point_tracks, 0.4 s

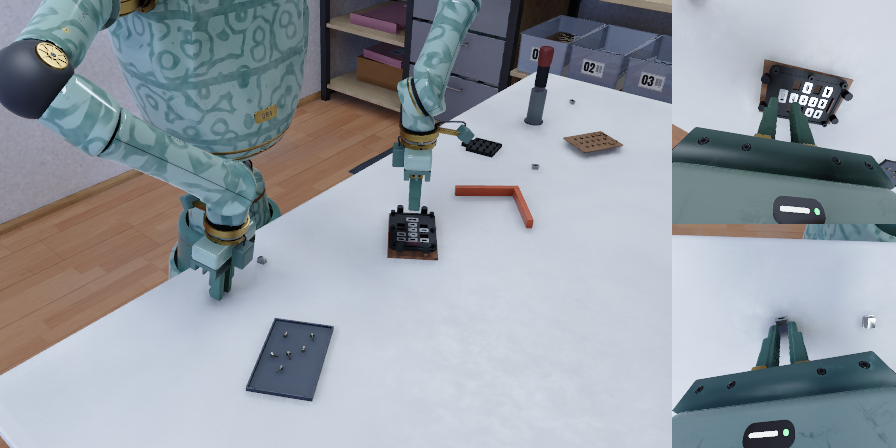R -191 106 1048, -17 77 61, 44 -50 75, 13. L 148 -44 1193, 1 83 55, -11 55 -83, 17. Base. Camera 1446, 0 -83 -55
0: (224.6, 232.0, 0.974)
1: (214.0, 292.8, 1.035)
2: (225.6, 281.4, 1.060)
10: (417.5, 142.2, 1.127)
11: (413.3, 204.7, 1.178)
12: (413.4, 194.4, 1.209)
base: (0.000, 0.000, 0.000)

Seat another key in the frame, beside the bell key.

0: (226.6, 205.7, 0.953)
1: (217.9, 267.7, 1.018)
2: (229.6, 257.9, 1.039)
10: (423.4, 121.8, 1.129)
11: (408.7, 188.3, 1.155)
12: (412.9, 180.1, 1.200)
